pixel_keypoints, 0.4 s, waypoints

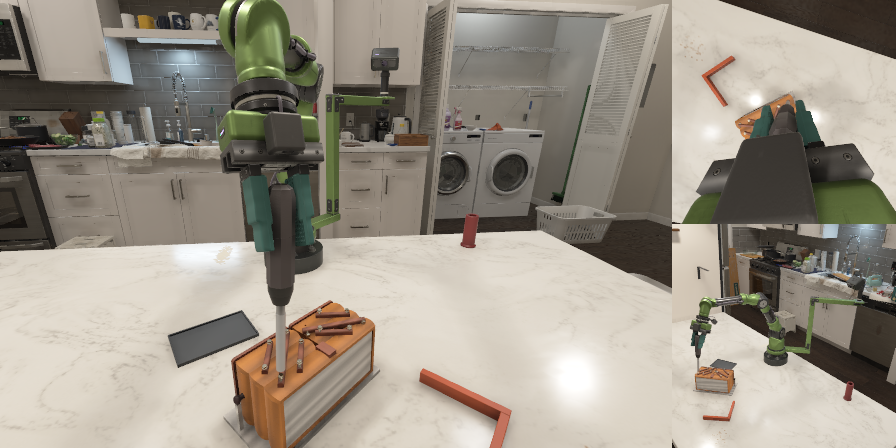R -54 14 336, 14 99 -3, -84 11 -53, 33. Camera 417, 0 -94 -33

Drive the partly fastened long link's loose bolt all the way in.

R432351502466516494428525510
